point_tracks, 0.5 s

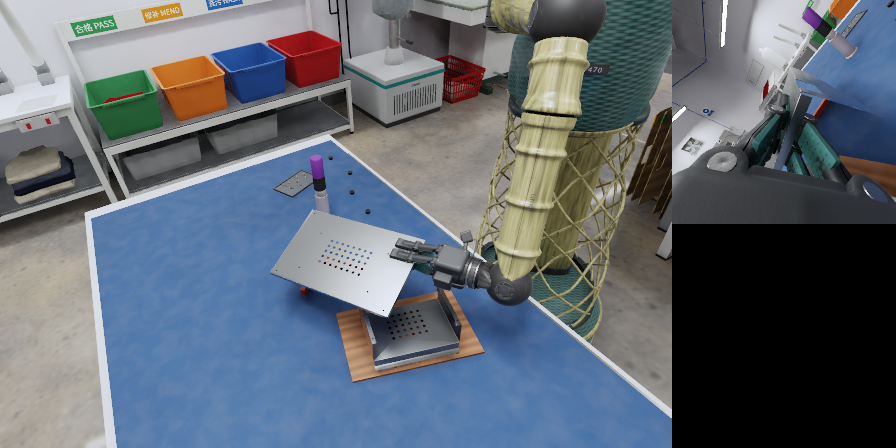R 144 60 960, -84 -25 48, 25 60 76, 0. Base. Camera 831, -9 -78 -61
0: (452.8, 266.1, 0.903)
1: (399.4, 247.6, 0.953)
2: (400.6, 252.7, 0.968)
base: (0.000, 0.000, 0.000)

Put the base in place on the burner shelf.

0: (466.9, 271.2, 0.924)
1: (413.8, 248.9, 0.948)
2: (412.7, 253.8, 0.965)
